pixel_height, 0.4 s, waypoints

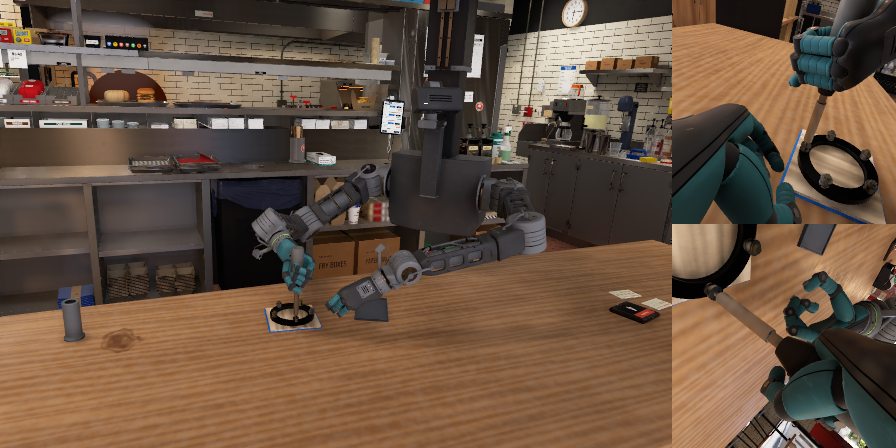R -83 477 1131, 1 28 -96, 91 40 12, 0, tips 38 65 102, 20 36 71, 5 37 69, -9 33 65. L 14 565 1210, -52 71 48, 67 0 74, 5, tips 18 -32 106, 18 -62 107, 7 -43 74, -10 -40 66. Base. Camera 623, 1 27 96, 100 -3 0

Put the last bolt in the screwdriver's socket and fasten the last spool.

R295286144501500500500t496509495i501510484m501506481r499509481 L333306058500500500501t500500500i500499500m500500500r500500500 B500500500
